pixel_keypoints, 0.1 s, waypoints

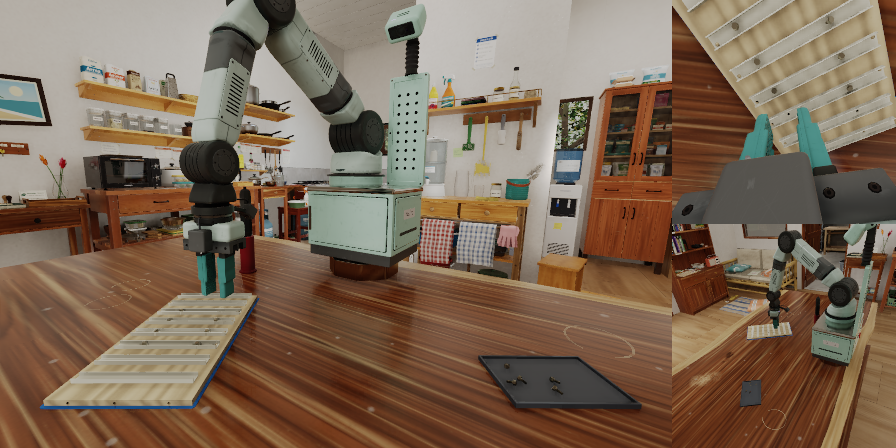R -215 117 549, -1 99 16, -96 -5 28, 28. Camera 270, 1 -99 -16

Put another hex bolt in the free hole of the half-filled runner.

R421492425436599423418590452
